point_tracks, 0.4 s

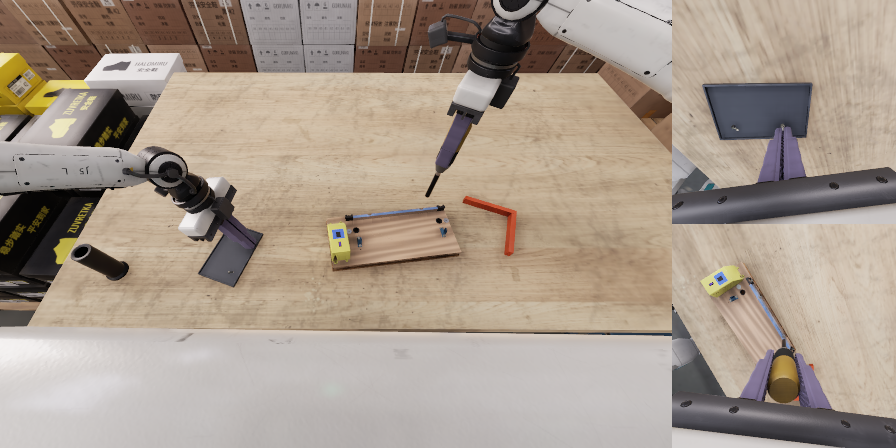R 220 -140 520, 0 52 86, 53 -73 44, 34. L -214 45 645, 30 54 78, 19 -84 51, 2. Base. Camera 596, 0 -52 -86
0: (473.8, 95.7, 0.417)
1: (441.6, 160.8, 0.508)
2: (450.9, 144.1, 0.532)
10: (215.3, 213.4, 0.551)
11: (249.2, 237.4, 0.651)
12: (246.0, 245.3, 0.640)
base: (0.000, 0.000, 0.000)

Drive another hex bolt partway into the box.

0: (476.4, 91.8, 0.402)
1: (442.2, 157.4, 0.496)
2: (452.9, 144.6, 0.514)
10: (223.8, 194.9, 0.544)
11: (261.2, 219.7, 0.641)
12: (256.2, 227.7, 0.634)
base: (0.000, 0.000, -0.001)
